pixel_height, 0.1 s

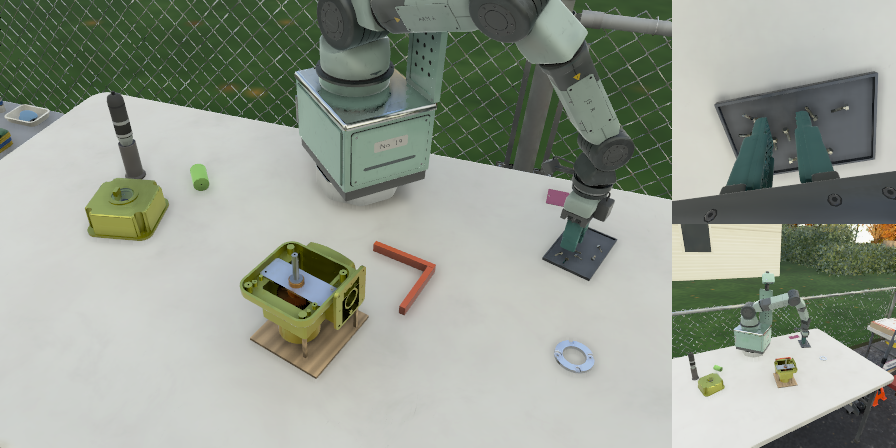R 468 781 874, 0 100 0, 65 0 76, 24. Camera 810, 0 65 76, 100 0 0

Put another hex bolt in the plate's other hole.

R572239029500499500497
